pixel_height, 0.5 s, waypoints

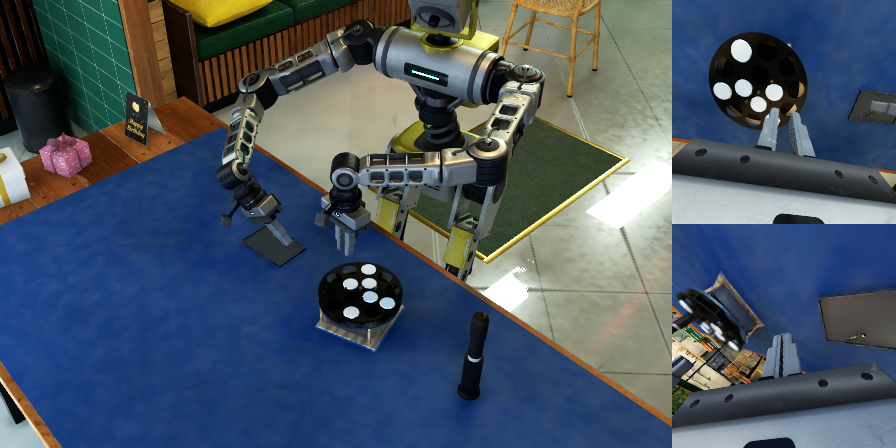R -135 1187 1382, 58 78 -25, -48 57 66, 2. L 11 1096 1249, 0 100 -1, -65 0 76, 16. Base. Camera 1280, -1 64 77, 100 1 0

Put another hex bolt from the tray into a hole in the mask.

R296242117521536450498 L326233206500500500500 B500500500
